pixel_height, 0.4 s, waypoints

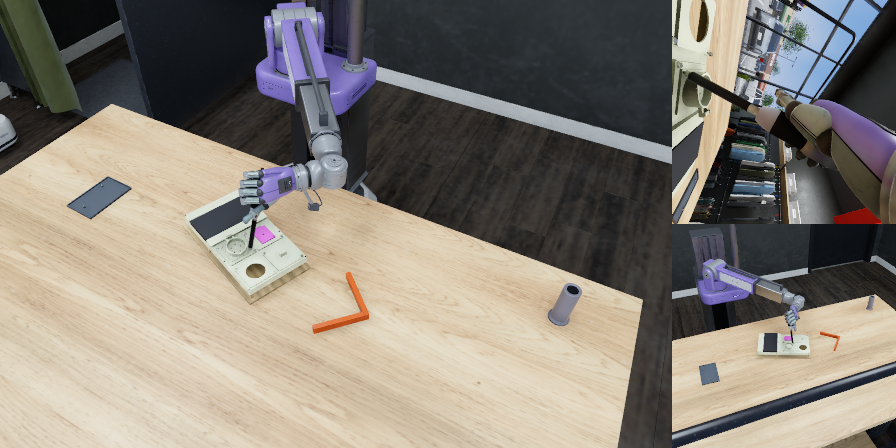R -221 834 936, -95 20 25, -31 -34 -89, 0, tips 66 95 79, 21 42 86, 5 35 81, -11 33 77, -27 39 73. Base. Camera 1021, 1 71 71, 100 -1 0

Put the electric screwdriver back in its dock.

R233167258500500500500t499501501i500498495m500500495r500500496l500500499
